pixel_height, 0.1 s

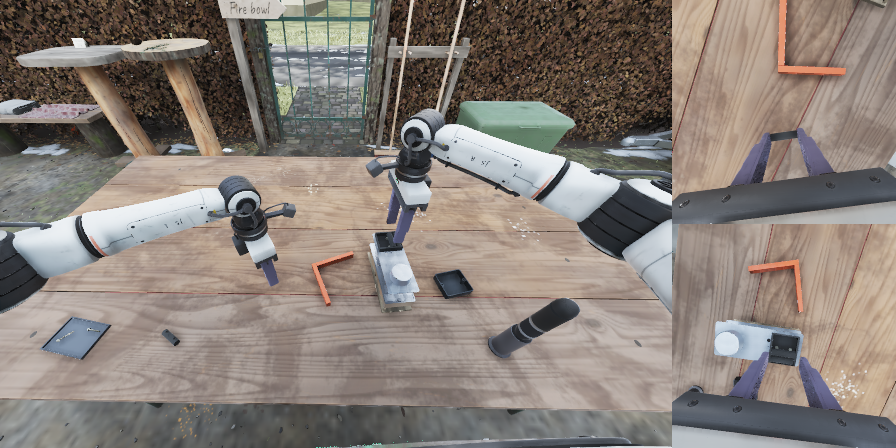R 154 437 404, 0 100 0, -10 0 99, 56. L -177 524 327, 0 100 0, 53 0 -85, 48. Base. Head -3 46. Camera 591, 0 72 69, 100 0 0

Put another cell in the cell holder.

R394227154 L268271068500500500495 E501500
